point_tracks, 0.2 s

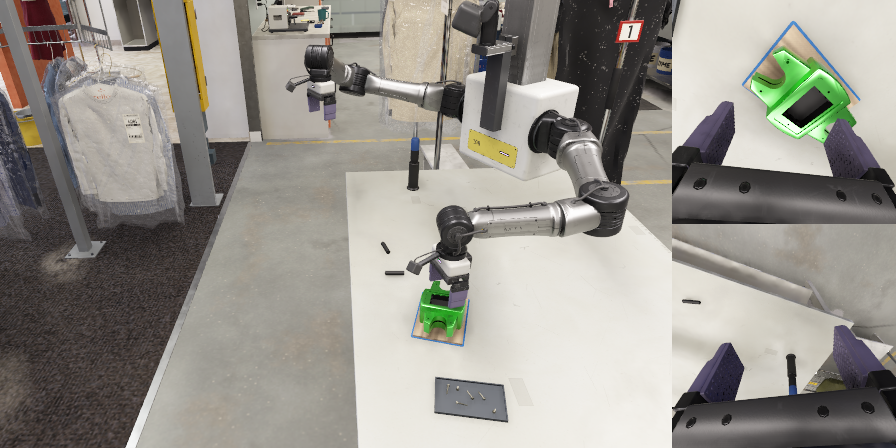R -46 -366 1651, 3 86 51, -50 -42 75, 94. L 263 153 1204, 1 85 52, -26 -50 83, 94. Base. Camera 878, -3 -86 -50
0: (319.3, 73.5, 1.591)
1: (329.5, 115.3, 1.609)
2: (312.7, 106.3, 1.694)
10: (450.9, 245.5, 1.142)
11: (435.3, 273.4, 1.251)
12: (456.7, 302.4, 1.157)
base: (0.000, 0.000, 0.000)

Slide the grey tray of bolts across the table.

0: (319.3, 73.2, 1.590)
1: (329.6, 115.0, 1.608)
2: (312.7, 106.0, 1.694)
10: (454.2, 245.8, 1.113)
11: (431.5, 275.6, 1.217)
12: (465.8, 302.0, 1.136)
